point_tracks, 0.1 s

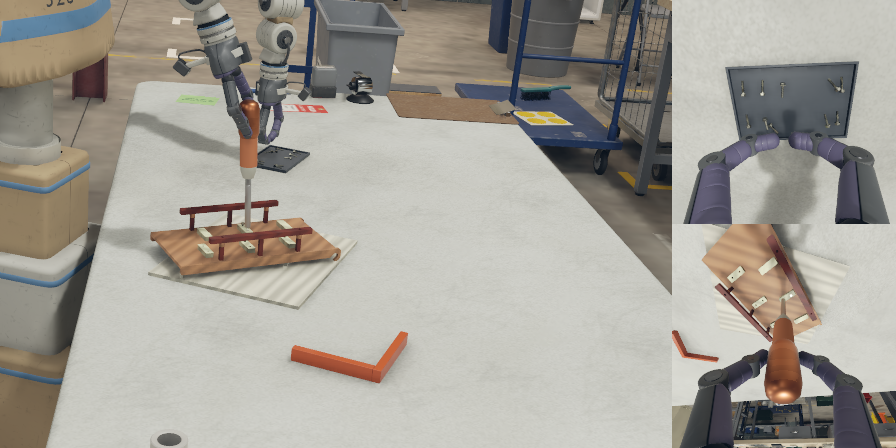R -144 -163 1822, 30 90 31, 12 -36 93, 29, tips 0 -24 145, 0 22 145. L -146 -174 2384, -9 93 36, -32 32 -89, 9, tips 0 13 130, 0 -12 130. Base. Camera 739, 9 -93 -36
0: (224.4, 55.6, 1.785)
1: (245.2, 128.7, 1.799)
2: (251.1, 120.6, 1.844)
3: (0.000, -0.024, 0.145)
4: (0.000, 0.022, 0.145)
10: (271.5, 88.5, 2.340)
11: (265.1, 144.0, 2.371)
12: (270.0, 140.7, 2.397)
13: (0.000, 0.013, 0.130)
14: (0.000, -0.012, 0.130)
base: (0.000, 0.000, 0.000)

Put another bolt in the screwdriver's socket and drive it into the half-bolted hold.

0: (224.6, 56.4, 1.785)
1: (246.2, 128.2, 1.807)
2: (250.3, 122.5, 1.838)
3: (0.000, 0.000, 0.135)
4: (0.000, -0.011, 0.129)
10: (271.5, 88.5, 2.341)
11: (265.0, 144.1, 2.371)
12: (270.0, 140.7, 2.397)
14: (0.000, -0.013, 0.130)
